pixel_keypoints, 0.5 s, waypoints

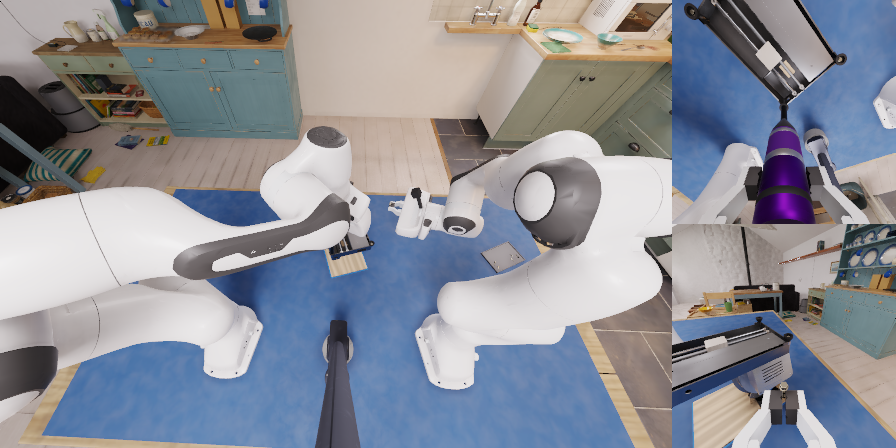R 203 -63 855, -92 -26 27, 37 -77 52, 3. L -13 4 638, 1 54 84, 89 38 -25, 37. Camera 901, 0 -55 -83

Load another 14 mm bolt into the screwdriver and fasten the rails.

R589485500554478497556467503 L508414434511469452504465438
